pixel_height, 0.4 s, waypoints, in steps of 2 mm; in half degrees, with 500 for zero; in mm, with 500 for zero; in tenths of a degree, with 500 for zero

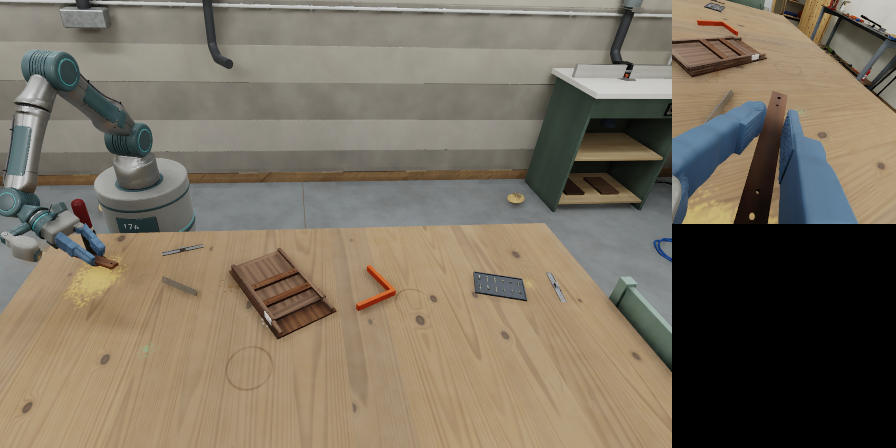R -603 732 883, 84 40 -38, -41 -1 -91, 21. Base. Camera 1654, 2 56 82, 100 -3 0

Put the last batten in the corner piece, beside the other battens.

R149237477499464498495
